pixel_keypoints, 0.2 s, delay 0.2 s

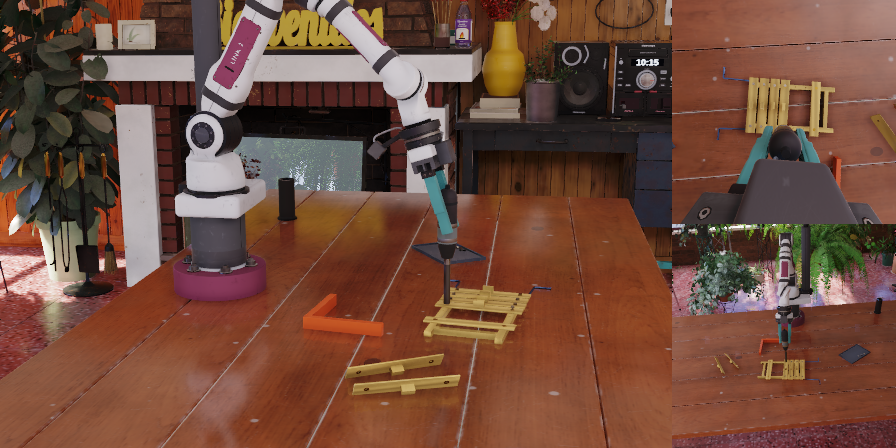R 188 0 1577, 30 95 11, -35 22 -91, 33. Camera 514, -1 -97 -23

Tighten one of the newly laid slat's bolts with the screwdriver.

R606394491621497486618502505
